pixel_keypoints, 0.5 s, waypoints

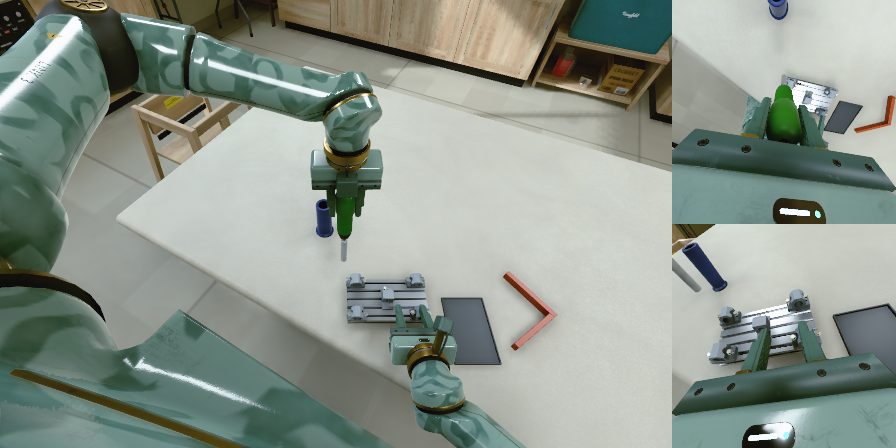R 156 183 691, 0 -41 91, 100 0 0, 39. L 17 -28 607, 0 62 79, 100 -1 0, 36. Base. Camera 719, 0 -61 -79

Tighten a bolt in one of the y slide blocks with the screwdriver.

R588696501559630501587630501 L510400498520475498496475498 B500500500
